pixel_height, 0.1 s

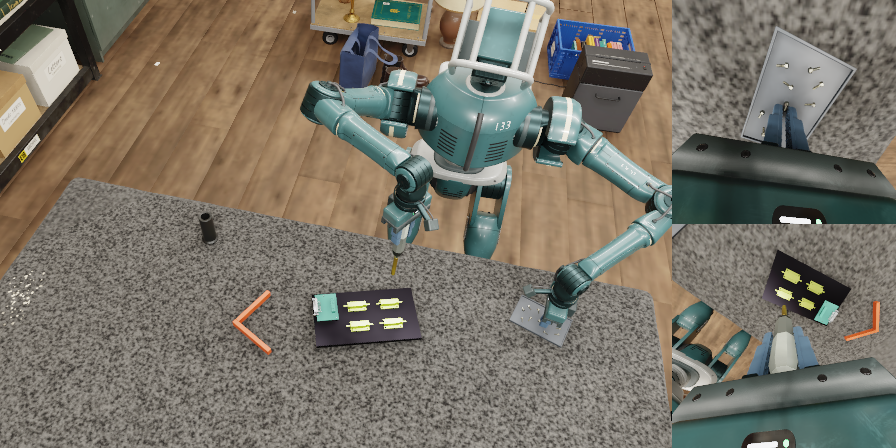R 186 1039 787, 0 100 0, -74 0 -67, 27. L 613 1344 734, -1 100 0, 38 0 93, 7. Base. Camera 1359, 3 79 62, 100 -3 0

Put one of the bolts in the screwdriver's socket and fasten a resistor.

R401234321500500500473 L544320015500500500497
